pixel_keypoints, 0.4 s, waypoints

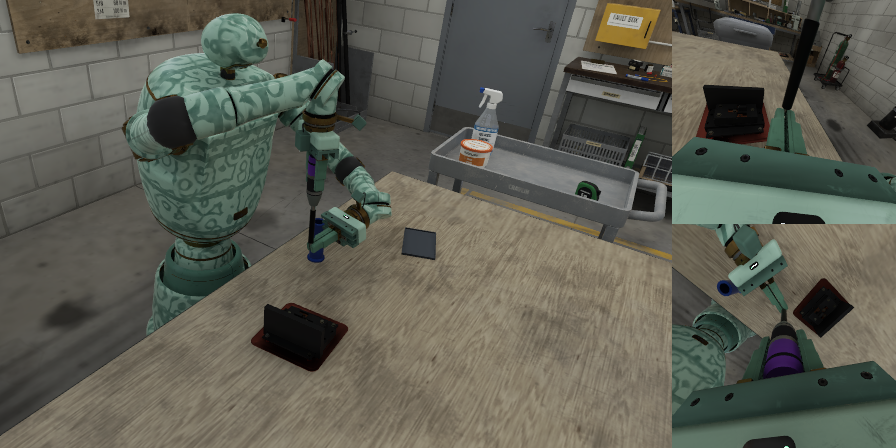R -45 -93 1092, -9 86 51, 42 49 -76, 35. L -52 51 1185, -74 46 -50, -67 -42 61, 2. Base. Camera 784, 9 -86 -50

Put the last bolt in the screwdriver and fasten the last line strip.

R482354499474426496482440503 L514496500472526504482536496 B500500500
